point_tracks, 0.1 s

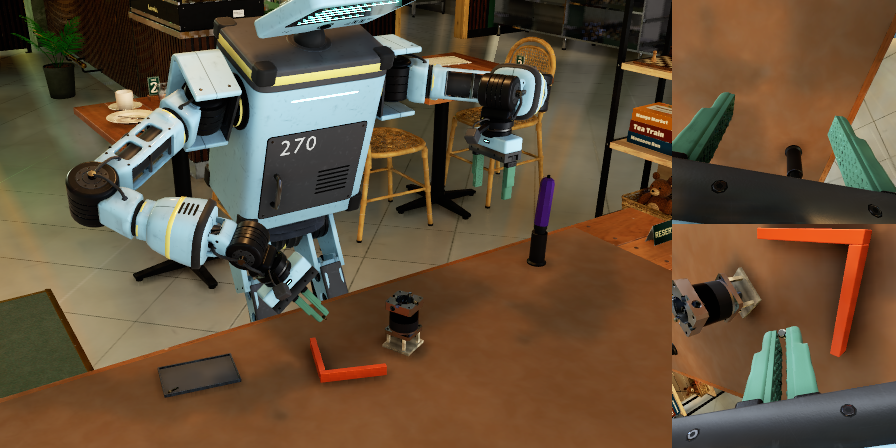R -33 175 1487, 62 65 43, -68 72 -10, 6. L 334 -79 1615, 1 92 40, -52 -34 78, 80. Camera 870, -1 -91 -40
0: (278.3, 273.8, 1.435)
1: (322.8, 306.7, 1.488)
2: (313.7, 316.5, 1.485)
10: (494.9, 132.1, 1.567)
11: (475.2, 179.2, 1.655)
12: (506.9, 193.1, 1.576)

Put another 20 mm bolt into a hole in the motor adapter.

0: (290.9, 270.5, 1.430)
1: (333.7, 302.0, 1.490)
2: (326.6, 312.3, 1.482)
10: (494.9, 131.9, 1.567)
11: (475.2, 179.1, 1.655)
12: (506.9, 193.0, 1.576)
